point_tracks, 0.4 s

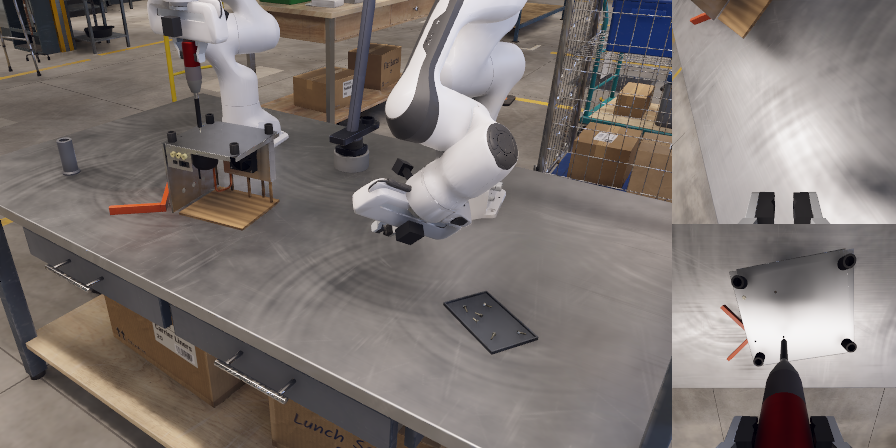R -304 -357 1218, 1 87 49, 81 28 -51, 34. L 88 8 1047, -56 44 70, 83 25 50, 12. Camera 1408, 0 -88 -48
0: (182.8, -7.5, 1.159)
1: (181.8, 51.7, 1.232)
2: (199.3, 55.1, 1.204)
10: (428.2, 195.7, 0.962)
11: (390.4, 229.3, 1.055)
12: (376.5, 224.9, 1.039)

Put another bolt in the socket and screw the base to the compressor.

0: (183.1, -5.9, 1.161)
1: (187.2, 54.2, 1.225)
2: (193.8, 55.5, 1.214)
10: (449.3, 204.1, 0.943)
11: (419.5, 249.4, 1.029)
12: (403.8, 243.3, 1.020)
